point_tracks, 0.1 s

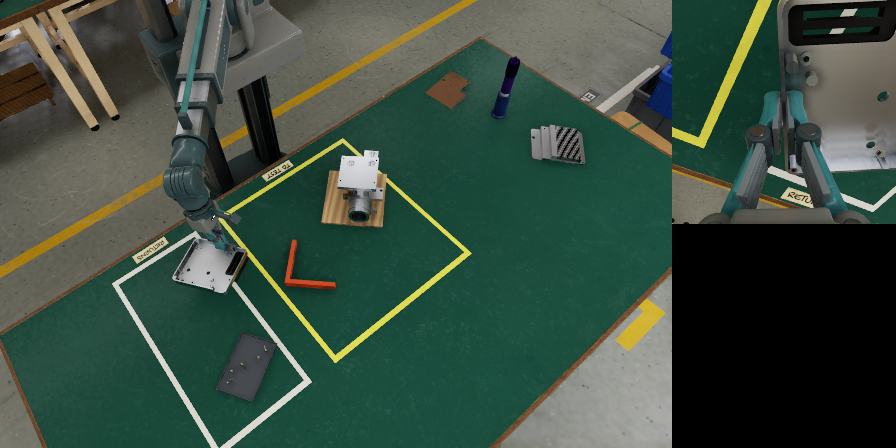R -298 48 1290, 18 62 76, -34 77 -55, 3. Base. Camera 1185, -5 -55 -84
0: (201.6, 211.8, 1.198)
1: (221.6, 238.1, 1.296)
2: (217.5, 245.0, 1.283)
base: (0.000, 0.000, 0.000)

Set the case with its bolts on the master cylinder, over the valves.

0: (210.2, 205.0, 1.195)
1: (228.5, 232.0, 1.293)
2: (226.5, 238.2, 1.281)
